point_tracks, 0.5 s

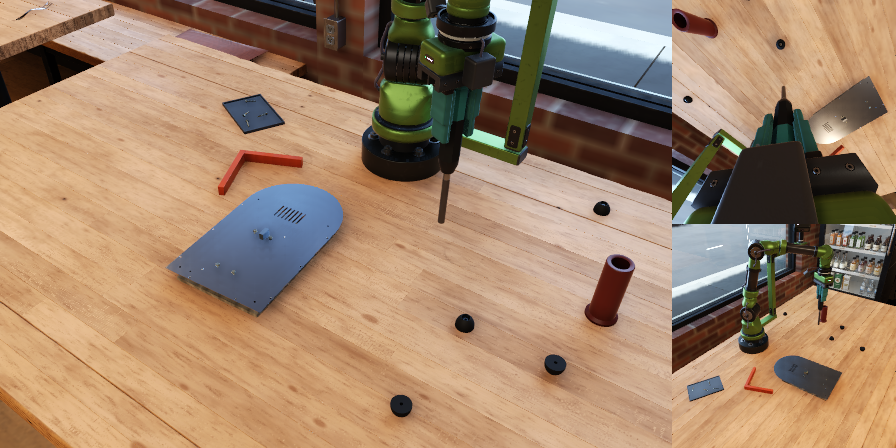R 155 -128 840, 1 77 64, -89 29 -35, 28. Camera 720, 0 -77 -63
0: (462.8, 40.1, 0.763)
1: (466.5, 122.3, 0.848)
2: (436.9, 130.9, 0.831)

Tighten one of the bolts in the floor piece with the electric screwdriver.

0: (367.4, 42.1, 0.799)
1: (371.3, 123.0, 0.879)
2: (358.4, 126.5, 0.872)
